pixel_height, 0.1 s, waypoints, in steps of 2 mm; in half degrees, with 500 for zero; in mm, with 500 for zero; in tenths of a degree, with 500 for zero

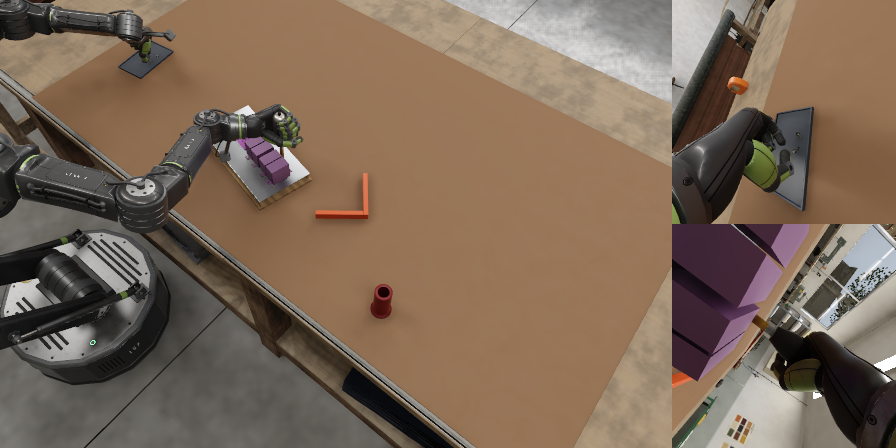R -86 951 856, 87 9 -48, 47 9 88, 0, tips 35 63 103, 19 36 70, 5 35 70, -9 31 64, -22 31 61. L -591 1083 1319, -21 98 3, 6 4 -100, 1, tips 18 -35 106, 18 -58 107, 6 -44 74, -10 -40 66, -21 -39 60. Base. Camera 1863, 0 84 54, 100 0 0

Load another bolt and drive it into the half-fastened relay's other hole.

R302141454499500499500t498505497i501507486m500508489r499510491l501510489 L146056390500500500501t500500500i500500500m500500500r500500500l500500500 B500501500
